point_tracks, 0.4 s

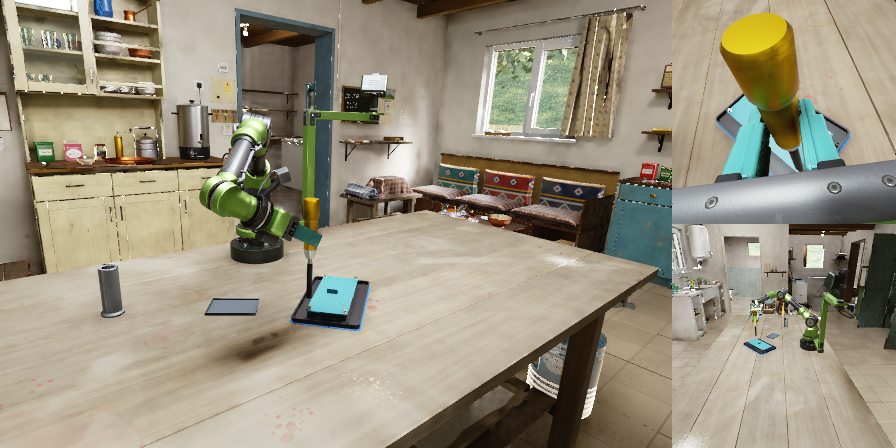R -56 27 850, 68 35 64, 61 22 -76, 29. Camera 438, 3 -97 -25
0: (263.9, 215.4, 0.773)
1: (302.4, 232.9, 0.869)
2: (315.3, 238.7, 0.831)

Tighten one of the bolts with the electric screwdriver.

0: (263.5, 216.9, 0.773)
1: (305.7, 235.9, 0.859)
2: (311.1, 238.3, 0.843)
